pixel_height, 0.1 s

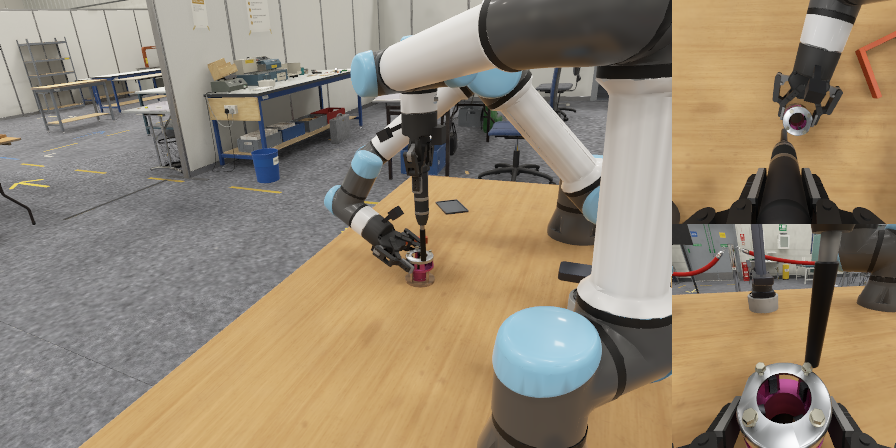R 154 535 1013, 67 41 -62, -68 0 -74, 68. L 161 316 977, 0 100 -3, 49 3 87, 32. Camera 586, -3 38 92, 100 8 0

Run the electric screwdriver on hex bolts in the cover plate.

R415259052500500500490 L419179269504500501468
